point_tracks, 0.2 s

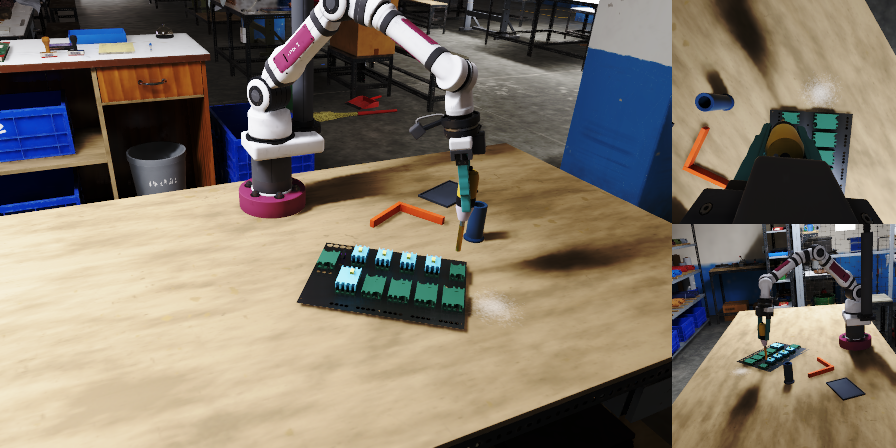R 256 -46 1064, 17 89 42, -26 45 -85, 37. Camera 621, 2 -88 -47
0: (461.2, 141.0, 1.014)
1: (466.8, 193.8, 1.088)
2: (465.0, 205.8, 1.040)

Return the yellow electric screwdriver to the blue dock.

0: (463.8, 134.0, 1.020)
1: (468.6, 190.5, 1.079)
2: (468.0, 194.8, 1.061)
